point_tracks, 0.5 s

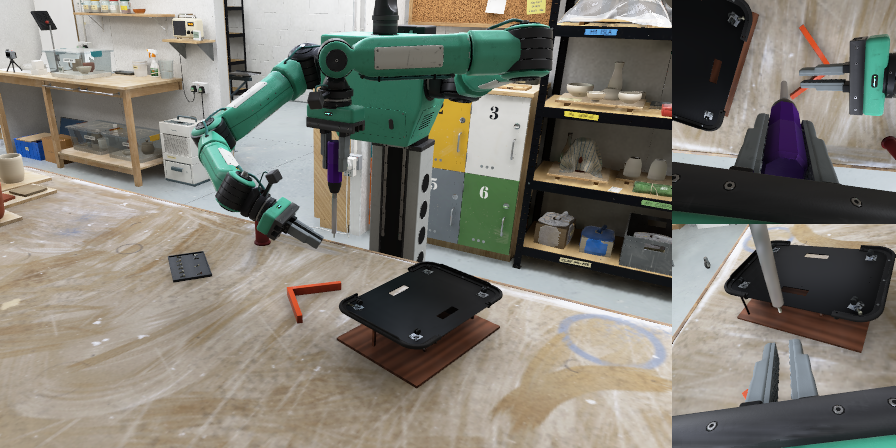R -44 36 1193, 85 52 -4, -27 37 -89, 11. L -2 -123 1115, -1 93 38, -83 -22 52, 29. Base. Camera 650, 1 -92 -38
0: (268.4, 211.2, 1.199)
1: (316.9, 236.7, 1.207)
2: (312.7, 242.2, 1.180)
10: (334.5, 104.0, 1.069)
11: (324.3, 161.1, 1.127)
12: (343.9, 164.9, 1.102)
base: (0.000, 0.000, 0.000)

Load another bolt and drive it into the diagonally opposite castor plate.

0: (265.5, 203.7, 1.193)
1: (314.3, 229.2, 1.202)
2: (310.0, 234.6, 1.174)
10: (334.9, 101.2, 1.067)
11: (326.6, 158.9, 1.122)
12: (342.2, 161.9, 1.102)
